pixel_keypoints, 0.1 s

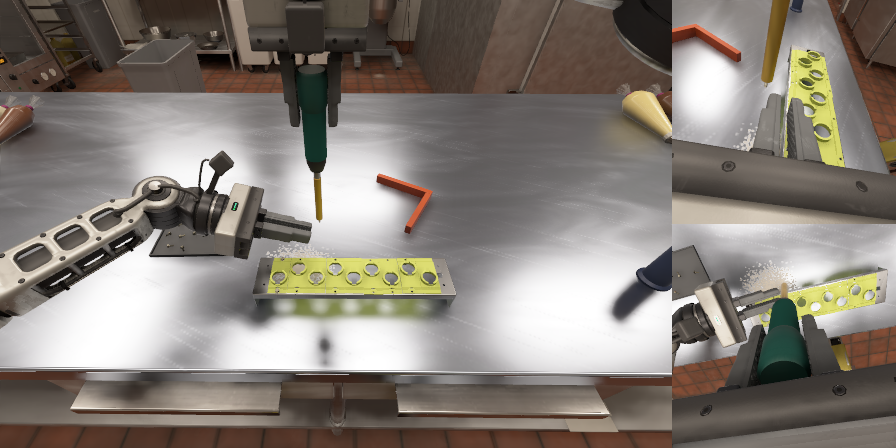R -26 -131 355, 0 70 71, 100 0 0, 34. L -52 13 470, 96 21 20, 0 71 -71, 8. Base. Head 0 45. Camera 434, 0 -71 -71

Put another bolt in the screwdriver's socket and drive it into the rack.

R447193493442372495479372495 L379502423458551450460526459 B500500500
